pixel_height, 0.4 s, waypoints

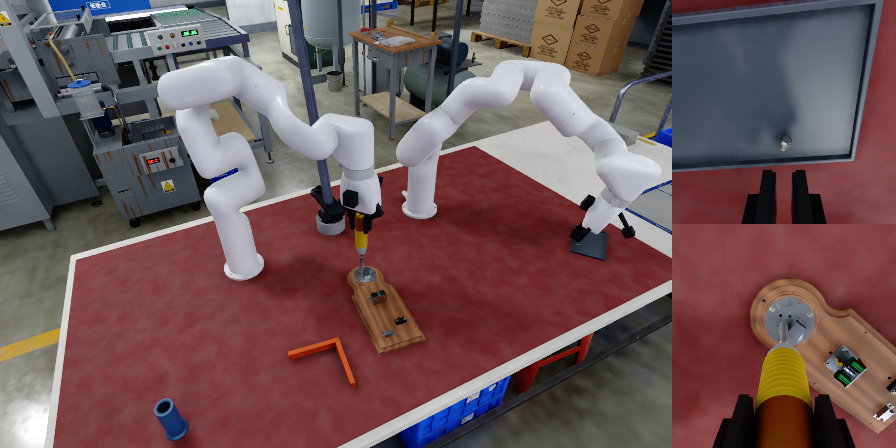R 29 642 860, 1 100 -1, 84 -1 -55, 34. L 711 807 974, -26 95 19, -59 0 -81, 9. Camera 858, -3 60 80, 100 6 0

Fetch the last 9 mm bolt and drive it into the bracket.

R360221216500500500487 L577235036501503499501
